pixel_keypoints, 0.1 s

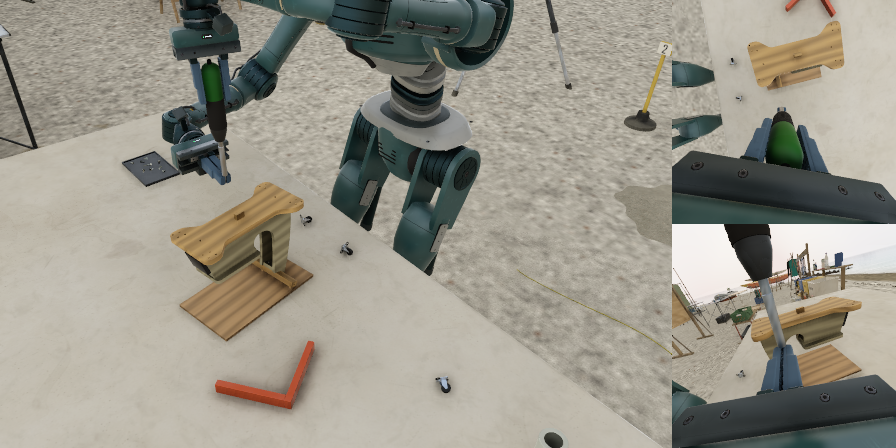R -227 -95 1168, 60 58 -55, -79 37 -48, 2. L -220 -234 1050, 6 87 49, -92 23 -30, 34. Base. Camera 800, 0 -80 -60

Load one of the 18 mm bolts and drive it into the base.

R360385501391428500384431502 L367204500372308505384305495
